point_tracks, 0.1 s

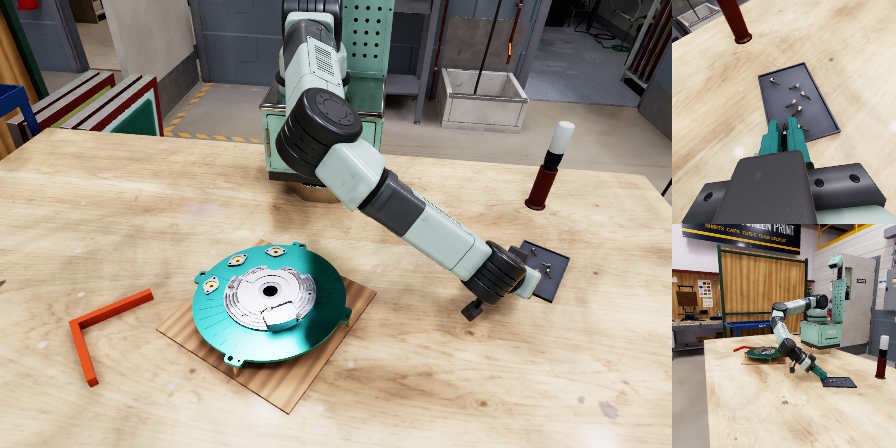R 351 94 821, 54 10 84, 73 44 -52, 13. Camera 600, 3 -78 -62
0: (504.7, 271.9, 0.721)
1: (509.4, 267.9, 0.830)
2: (525.9, 276.6, 0.813)

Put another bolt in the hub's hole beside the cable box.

0: (504.3, 273.1, 0.723)
1: (509.0, 269.0, 0.832)
2: (525.4, 277.7, 0.815)
